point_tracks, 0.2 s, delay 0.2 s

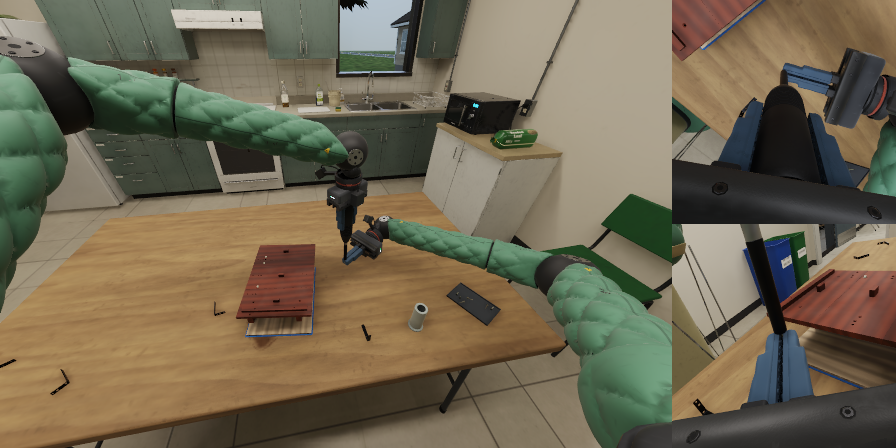R 37 120 777, -71 51 -48, -70 -43 57, 2. L 30 -5 675, -1 80 60, 71 -42 57, 36. Base. Camera 1489, 0 -80 -60
0: (369.1, 239.3, 0.835)
1: (348.4, 260.8, 0.770)
2: (343.7, 257.5, 0.783)
10: (347.1, 183.9, 0.604)
11: (352.0, 217.4, 0.691)
12: (338.7, 225.5, 0.660)
base: (0.000, 0.000, 0.000)

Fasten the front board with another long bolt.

0: (368.8, 239.4, 0.835)
1: (348.0, 260.8, 0.771)
2: (343.6, 257.7, 0.782)
10: (346.5, 183.8, 0.602)
11: (348.7, 221.4, 0.674)
12: (341.8, 221.0, 0.675)
